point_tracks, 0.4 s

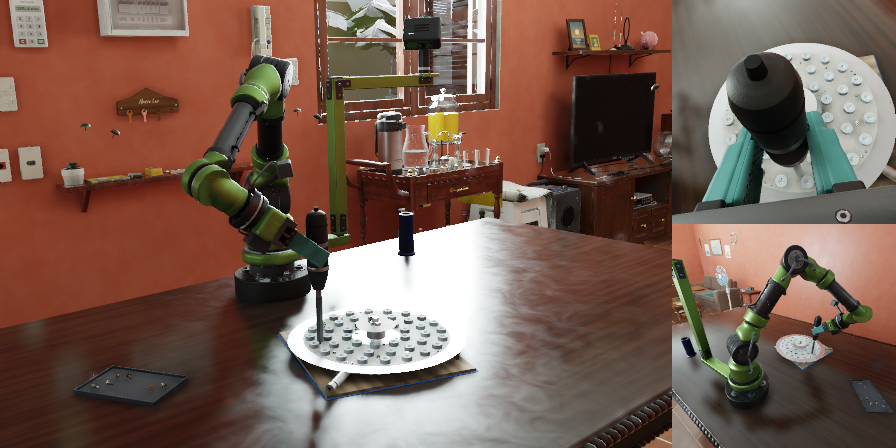R -35 50 1138, 75 52 42, 38 18 -91, 37. Camera 1228, -3 -98 -21
0: (256.3, 215.1, 1.088)
1: (307.9, 249.2, 1.164)
2: (319.8, 256.9, 1.112)

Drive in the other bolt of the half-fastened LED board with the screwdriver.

0: (254.1, 216.1, 1.087)
1: (309.8, 252.4, 1.146)
2: (314.0, 255.1, 1.128)
